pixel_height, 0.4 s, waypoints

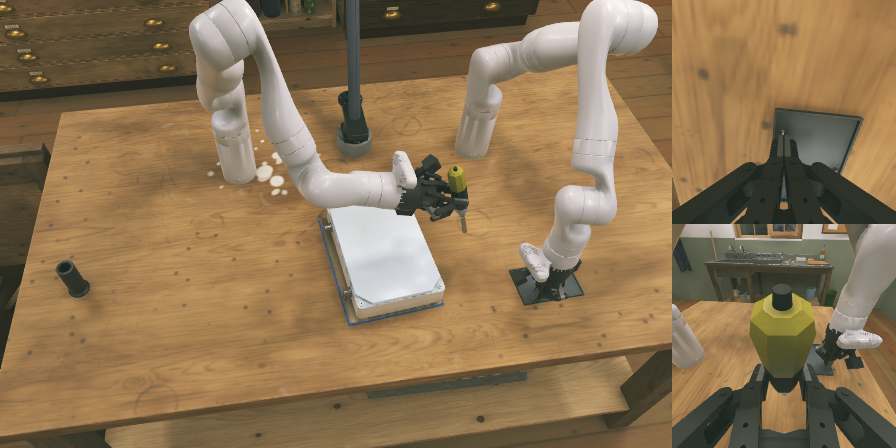R 248 895 770, 92 34 20, 22 -1 -98, 32. L 465 1099 659, 3 100 1, -29 0 96, 0. Camera 1131, 0 79 61, 100 0 0

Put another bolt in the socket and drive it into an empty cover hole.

R453194238500500501468 L540290032500500500515
